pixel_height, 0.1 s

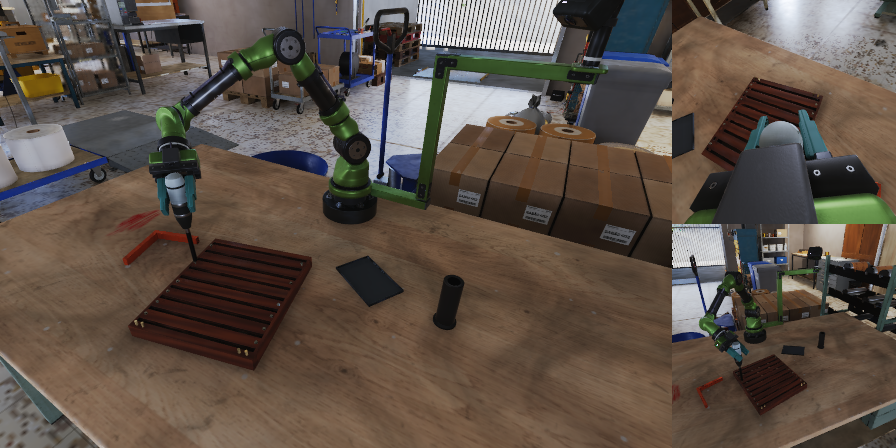R -326 381 652, 21 58 -79, -97 0 -25, 41. Camera 586, 0 54 84, 100 -1 0

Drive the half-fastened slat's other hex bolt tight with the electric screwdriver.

R177205205500500500490
